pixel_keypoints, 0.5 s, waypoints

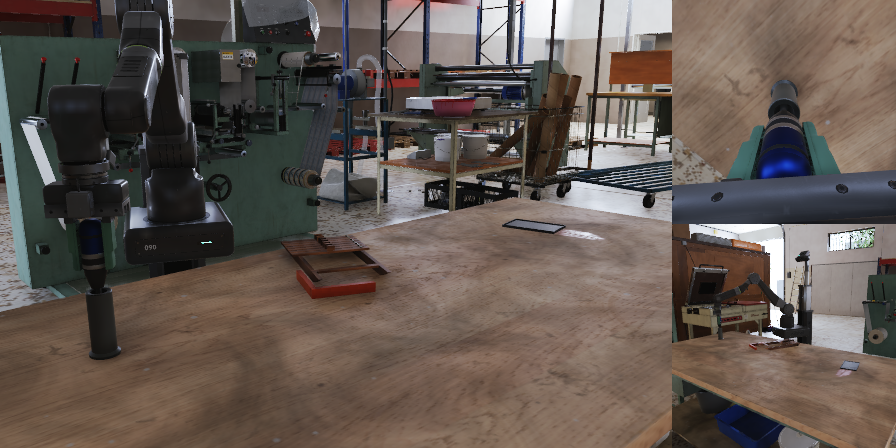R -367 56 949, 1 97 24, 100 -3 7, 36. Base. Camera 420, -1 -97 -23

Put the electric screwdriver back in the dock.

R252451503244567503276566503 B500500500
